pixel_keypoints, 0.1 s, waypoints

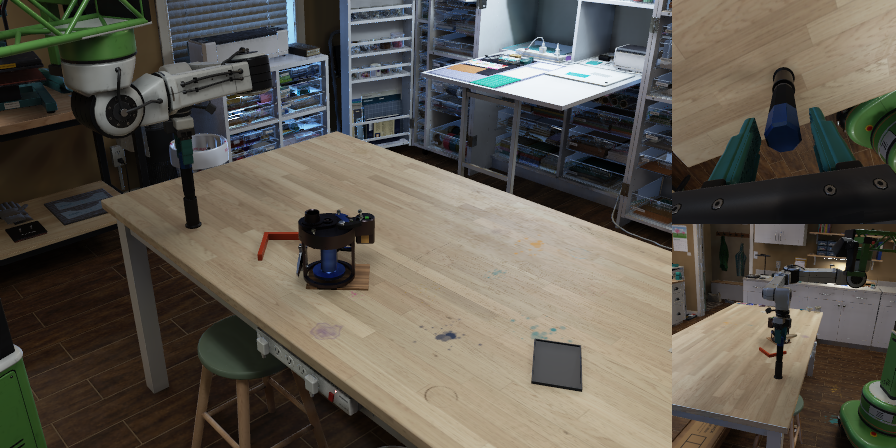R -426 -191 1942, 2 90 44, 45 39 -80, 51. Base. Camera 896, -2 -90 -44

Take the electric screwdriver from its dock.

R346359509348413507354424511 B500500500
